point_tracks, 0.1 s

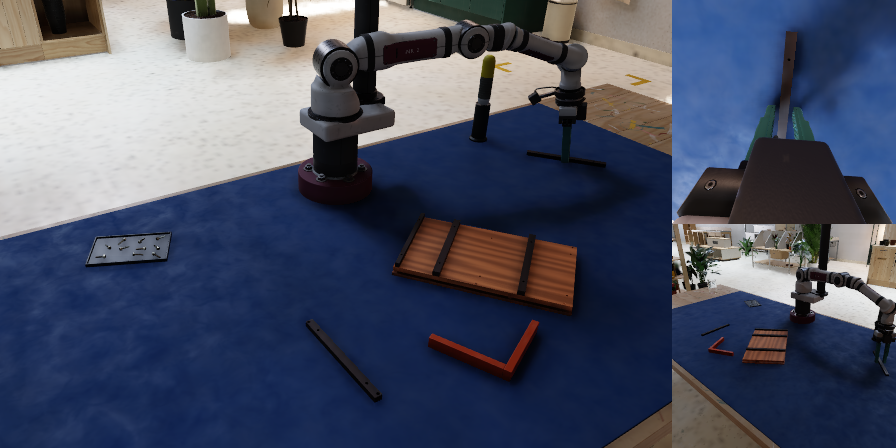R 581 -174 1499, 13 87 48, -37 49 -79, 24. Camera 653, 1 -85 -53
0: (567.6, 108.6, 1.440)
1: (565.1, 150.7, 1.516)
2: (563.9, 157.6, 1.481)

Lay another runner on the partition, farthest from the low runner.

0: (567.5, 108.6, 1.440)
1: (564.8, 152.3, 1.507)
2: (564.3, 155.8, 1.490)
